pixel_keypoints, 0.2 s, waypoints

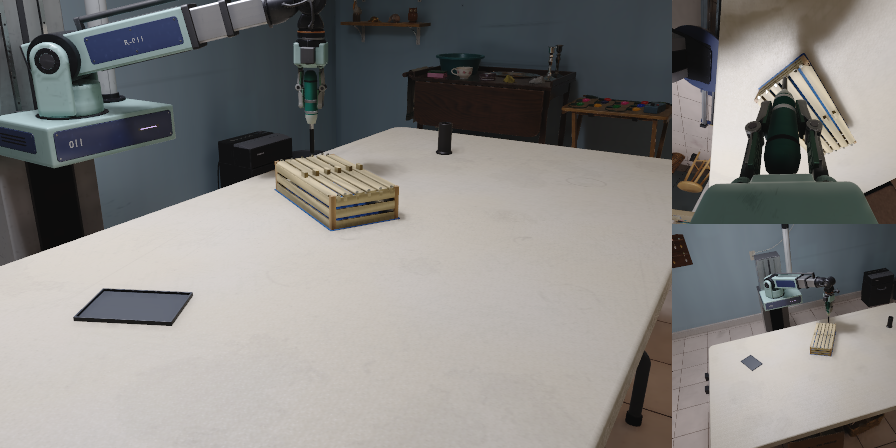R -58 -288 1483, -1 93 36, 99 7 -14, 30. Base. Camera 449, -1 -94 -35

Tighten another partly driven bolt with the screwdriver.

R474238501470317499479318502
